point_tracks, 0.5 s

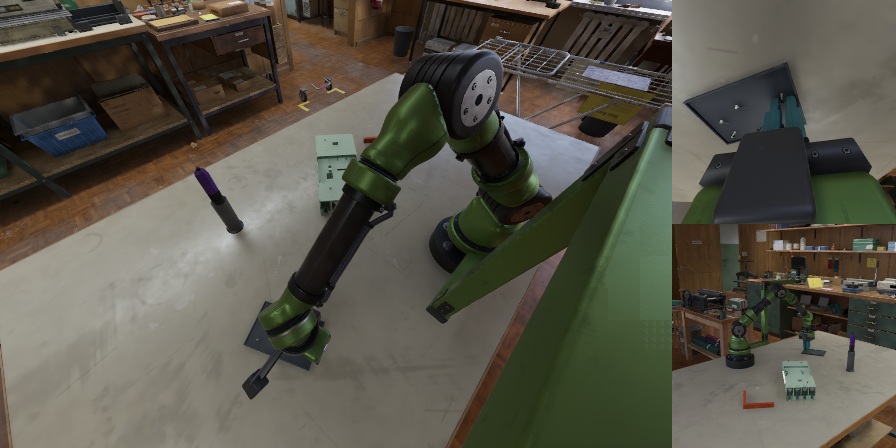R -62 247 464, 0 58 81, 89 37 -26, 10. Camera 536, 0 -58 -81
0: (297.5, 331.3, 0.366)
1: (299.0, 338.6, 0.468)
2: (311.4, 346.0, 0.460)

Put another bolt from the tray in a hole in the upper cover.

0: (296.8, 328.8, 0.359)
1: (300.5, 338.0, 0.460)
2: (308.9, 343.0, 0.454)
